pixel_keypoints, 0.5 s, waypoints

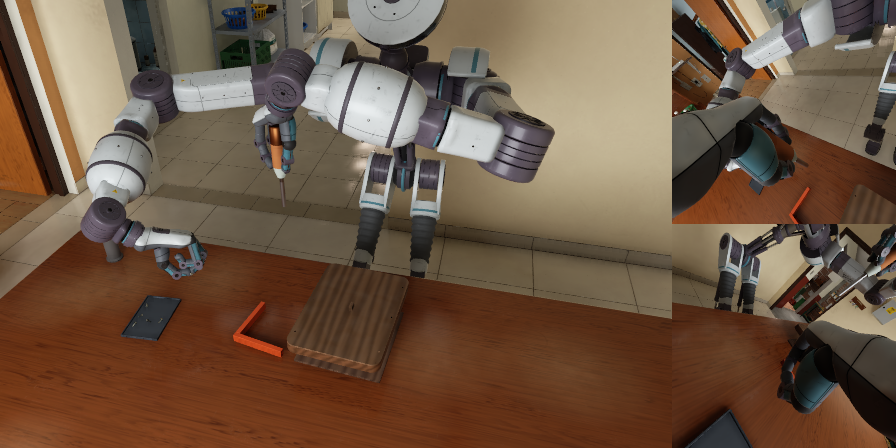R -364 129 1365, 31 86 42, 92 -38 10, 0, tips 24 52 133, 28 67 135, 9 55 82. L -128 -141 1229, 6 84 54, 63 39 -67, 25, tips 22 -35 153, 34 -81 154, 9 -79 154. Base. Camera 971, -2 -83 -56

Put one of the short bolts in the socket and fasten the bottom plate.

R354497496390547478395537483t500503498i500497498 L437331500446408504439402496t502478493i497516495m500510496 B500500500
